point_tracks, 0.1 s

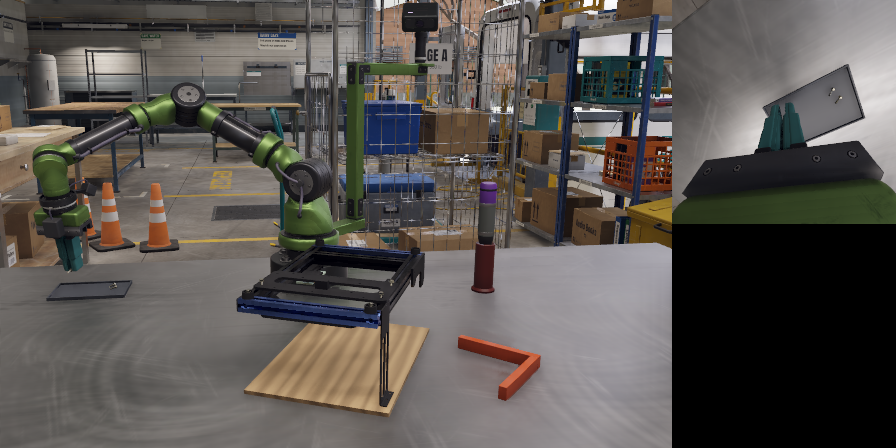R -545 81 1332, 4 91 40, 99 3 -16, 7. Camera 431, 0 -97 -22
0: (59.8, 208.7, 1.283)
1: (66.0, 262.0, 1.334)
2: (78.0, 262.4, 1.329)

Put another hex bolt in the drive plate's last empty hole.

0: (63.6, 186.9, 1.273)
1: (72.1, 243.1, 1.316)
2: (80.7, 243.3, 1.311)
